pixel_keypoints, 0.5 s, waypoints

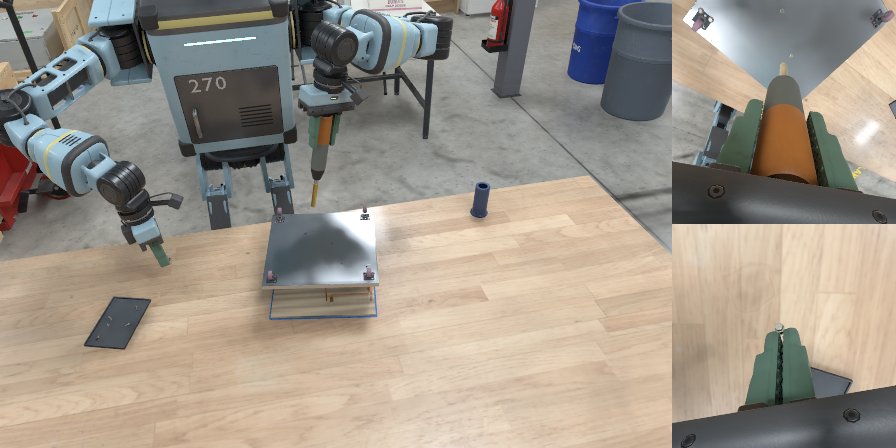R -388 80 1194, 21 78 59, 43 47 -77, 2. L -30 -180 1147, -13 81 58, -84 22 -50, 34. Base. Camera 927, -4 -78 -62

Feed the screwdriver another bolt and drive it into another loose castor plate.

R321462493354513497354519501 L444308482423386481432386469 B500500500
